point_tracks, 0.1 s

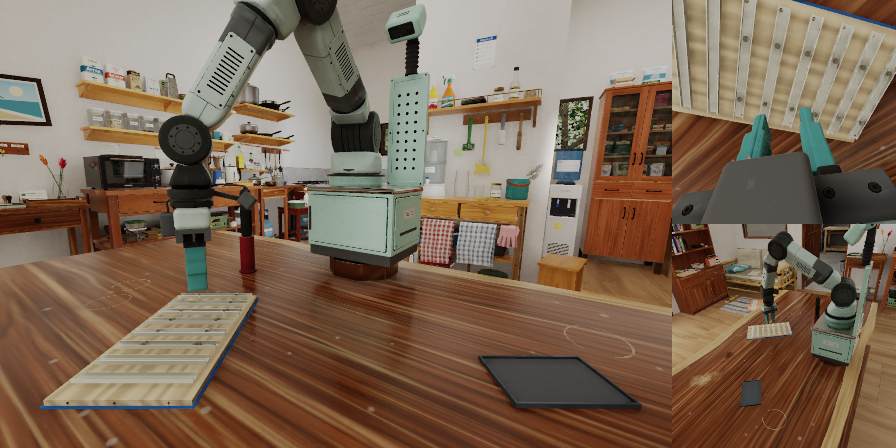R -233 92 507, -1 99 16, -41 -15 90, 32. Camera 270, 1 -99 -16
0: (191.6, 207.0, 0.488)
1: (196.6, 283.0, 0.484)
2: (196.8, 273.2, 0.531)

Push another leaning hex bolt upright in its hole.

0: (198.2, 234.0, 0.482)
1: (203.0, 308.6, 0.487)
2: (203.2, 301.0, 0.516)
